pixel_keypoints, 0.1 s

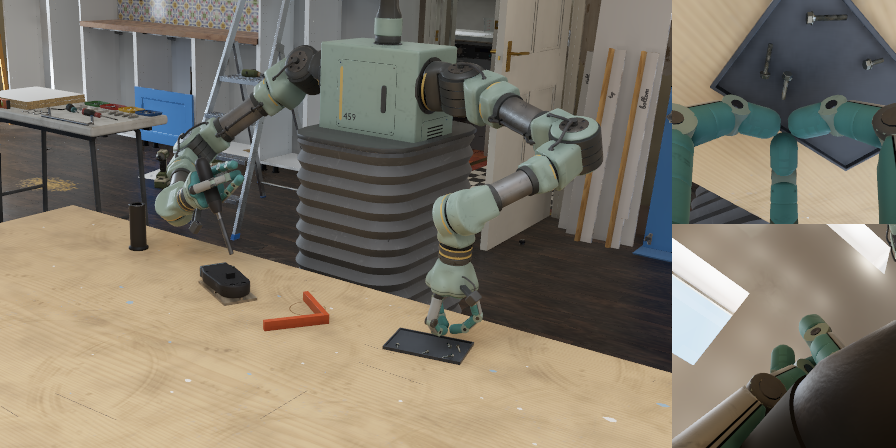R -227 -104 1871, 61 -26 -74, 73 -18 66, 27, tips 0 27 135, 14 13 156, -16 8 156. L 207 201 1644, -4 92 38, -68 25 -69, 8, tips 0 12 132, 10 -6 132, -11 -6 133. Base. Camera 689, 3 -96 -29

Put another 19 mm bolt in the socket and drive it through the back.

R365449500383428499403422501t501508492i502498501m499497499 L616582501605672501614664501t500500500i500500500m500500500 B500500500
